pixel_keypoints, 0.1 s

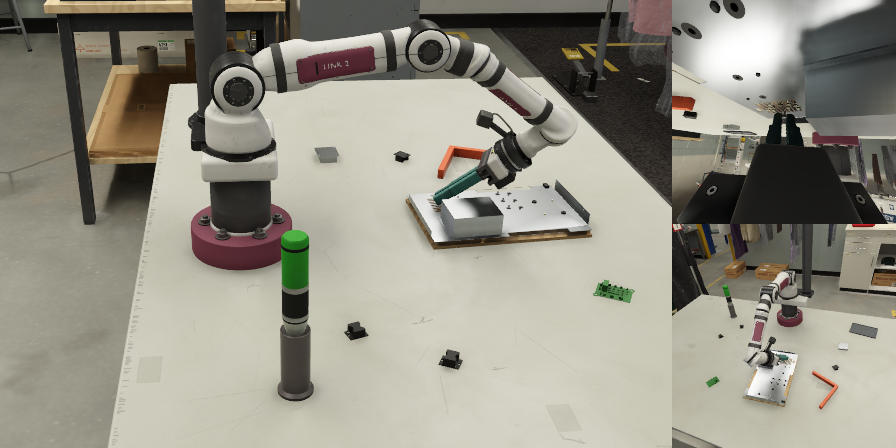R 193 -51 1611, -75 47 46, -26 43 -86, 6. Camera 1496, 2 -88 -47

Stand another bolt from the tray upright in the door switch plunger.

R659411501605457499604463502
